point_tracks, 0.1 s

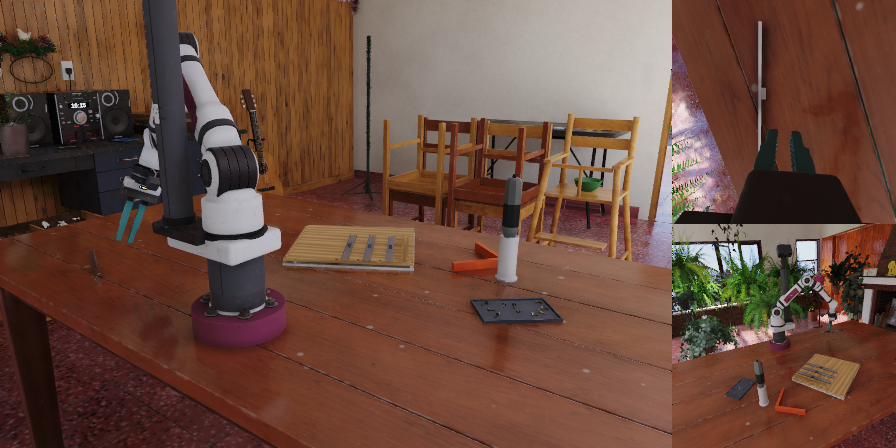R -501 30 1289, -35 93 9, 84 27 48, 14. Camera 457, -1 -96 -28
0: (140.4, 188.1, 1.278)
1: (116.9, 233.6, 1.281)
2: (131.7, 237.3, 1.297)

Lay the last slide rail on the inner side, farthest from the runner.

0: (125.3, 191.0, 1.276)
1: (99.5, 235.7, 1.275)
2: (114.3, 239.9, 1.292)
